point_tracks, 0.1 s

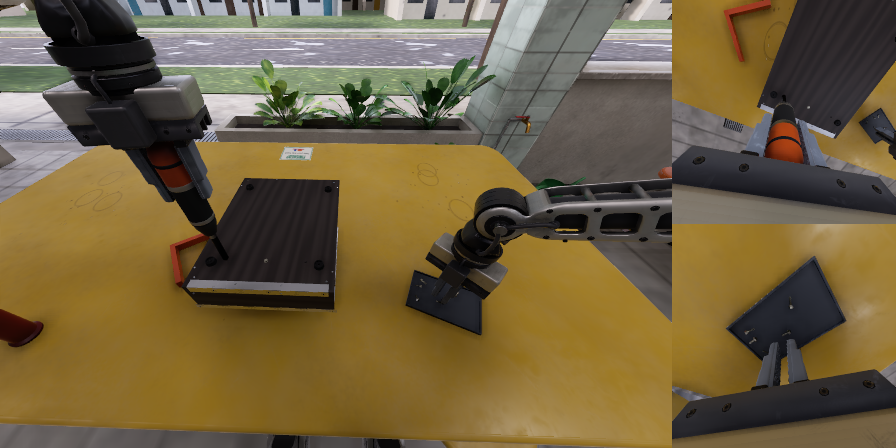R 217 142 458, -8 75 66, 67 53 -52, 11. L -196 -46 293, 0 70 71, 99 -11 11, 34. Base. Head 0 45. Camera 468, 0 -71 -71
0: (469.1, 253.7, 0.379)
1: (434.4, 287.5, 0.466)
2: (448.2, 297.8, 0.450)
10: (123.8, 82.4, 0.207)
11: (206.9, 186.1, 0.296)
12: (163.0, 190.0, 0.290)
base: (0.000, 0.000, 0.000)
head: (0.000, 0.787)

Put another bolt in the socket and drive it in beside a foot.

0: (467.6, 252.9, 0.381)
1: (433.7, 288.2, 0.465)
2: (448.6, 296.9, 0.451)
10: (126.1, 86.4, 0.210)
11: (204.0, 188.4, 0.298)
12: (168.7, 191.6, 0.293)
head: (0.003, 0.787)
